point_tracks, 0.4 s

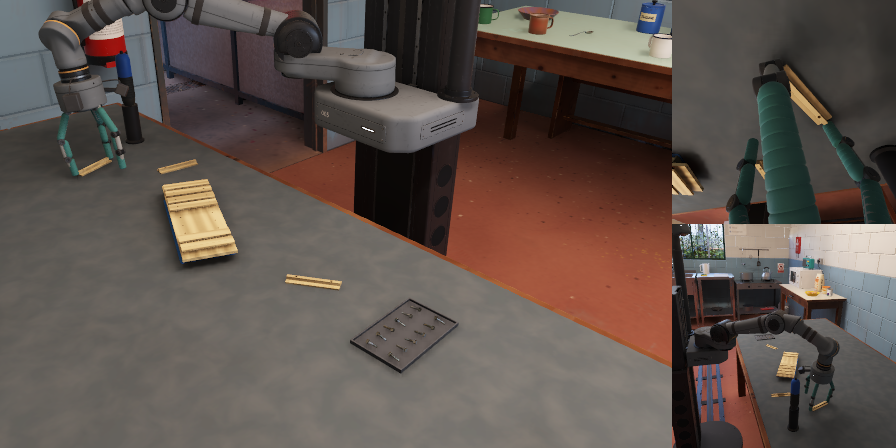R -542 -138 1446, 13 90 42, -89 -8 45, 110. Base. Camera 612, 1 -87 -49
0: (86.2, 113.5, 1.395)
1: (122.2, 164.8, 1.416)
2: (81.9, 162.6, 1.475)
base: (0.000, 0.000, 0.000)

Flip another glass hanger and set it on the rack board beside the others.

0: (90.3, 103.9, 1.381)
1: (123.6, 157.1, 1.398)
2: (87.3, 153.5, 1.463)
